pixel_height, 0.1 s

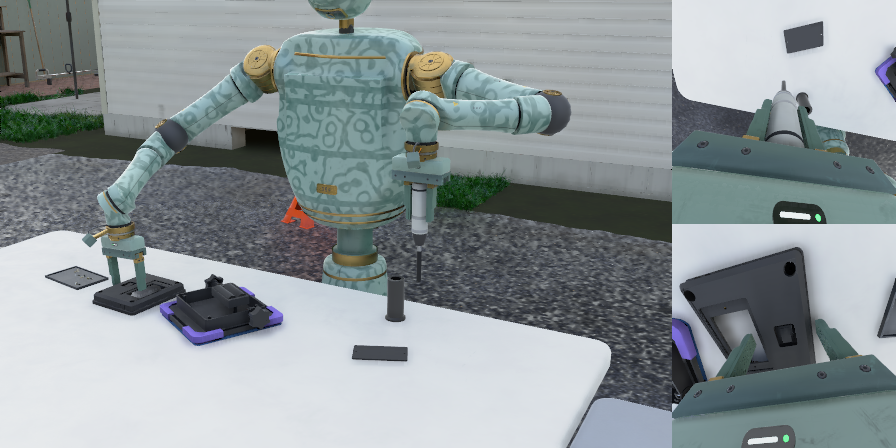R -522 711 1840, 7 100 -4, -82 8 57, 84. L 171 458 1569, 0 100 0, -87 0 50, 34. Base. Camera 742, 0 29 96, 100 1 0

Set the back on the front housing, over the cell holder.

R128282032500500501466 L419213286500500500466 B500500500
